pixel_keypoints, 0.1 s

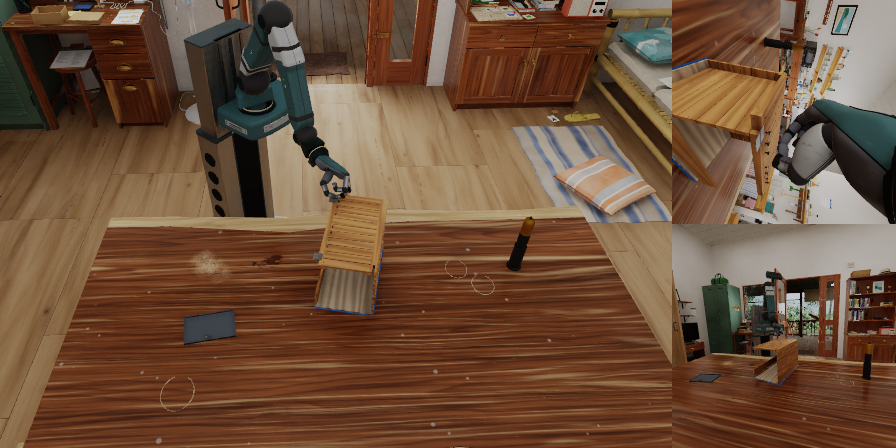R -2 -75 1606, -8 97 -22, 98 4 -21, 0, tips 18 39 106, 19 52 108, 7 43 72. Base. Camera 1282, 1 -73 -69

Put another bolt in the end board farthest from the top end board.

R502407503496461502503460502t500502500i500499499m500500500 B500500500
